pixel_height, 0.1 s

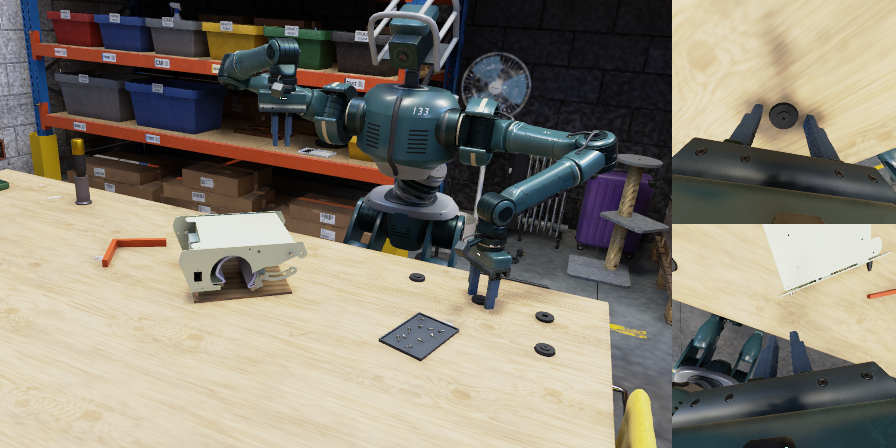R -117 288 1342, 0 100 0, -98 0 -19, 18. L 360 567 1116, 0 100 0, -32 0 95, 58. Base. Camera 579, 2 35 94, 100 -6 0

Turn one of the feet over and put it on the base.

L480296012500500500460 B500500500
